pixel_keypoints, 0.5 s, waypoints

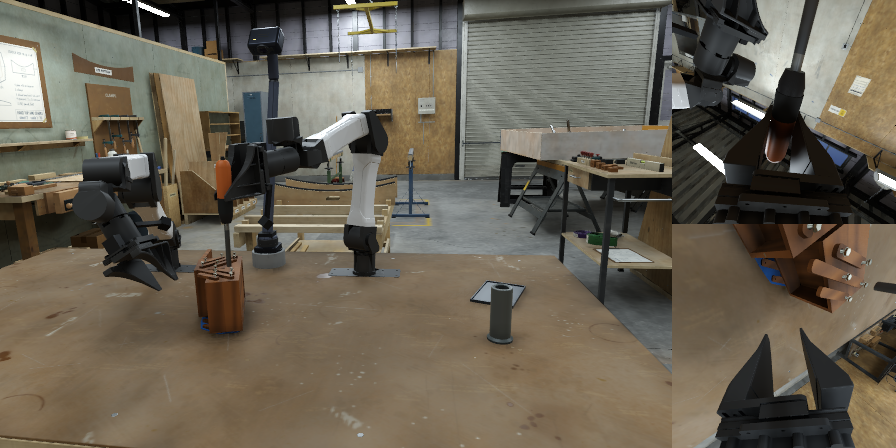R -345 114 955, 52 85 0, 84 -51 -19, 40. L -219 -53 927, -63 26 -73, 77 12 -62, 29. Camera 419, -3 -98 -21

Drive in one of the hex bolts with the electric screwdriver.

R299507500319593500341572500 L433441499394461502381457496
